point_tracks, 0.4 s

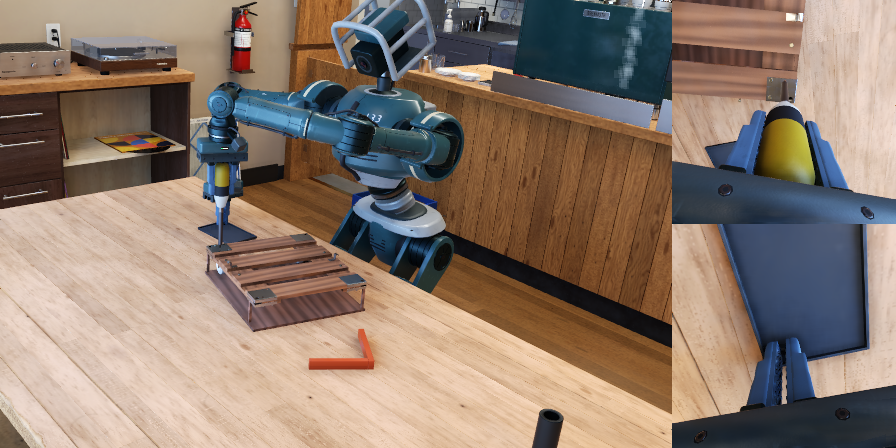R -331 -9 2141, -9 93 36, -69 20 -69, 6. L -270 -83 1737, -8 93 37, -93 6 -35, 35. Base. Camera 803, 8 -93 -36
0: (222.6, 180.7, 2.098)
1: (224.9, 219.0, 2.150)
2: (217.7, 220.8, 2.132)
10: (221.7, 138.6, 1.693)
11: (208.8, 188.4, 1.728)
12: (231.9, 187.4, 1.747)
base: (0.000, 0.000, 0.000)

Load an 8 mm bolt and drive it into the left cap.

0: (222.7, 181.0, 2.098)
1: (224.1, 219.5, 2.148)
2: (218.6, 220.9, 2.135)
10: (221.6, 140.6, 1.694)
11: (216.1, 189.9, 1.735)
12: (224.5, 189.5, 1.742)
